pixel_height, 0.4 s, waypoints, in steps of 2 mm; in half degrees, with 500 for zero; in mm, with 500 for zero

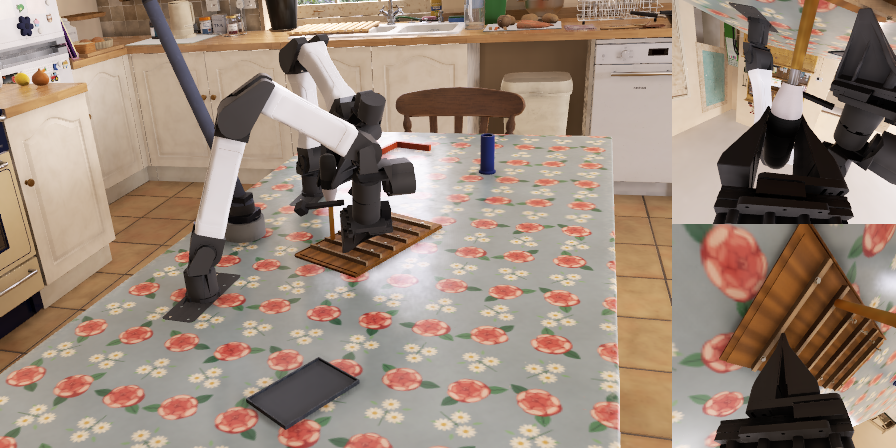R -24 597 1315, -5 93 37, -12 -37 92, 0. L -54 476 1395, -58 16 -80, 81 1 -58, 36. Camera 1389, -3 38 92, 100 7 0

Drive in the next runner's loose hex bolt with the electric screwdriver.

R344247396 L326181458500500499490
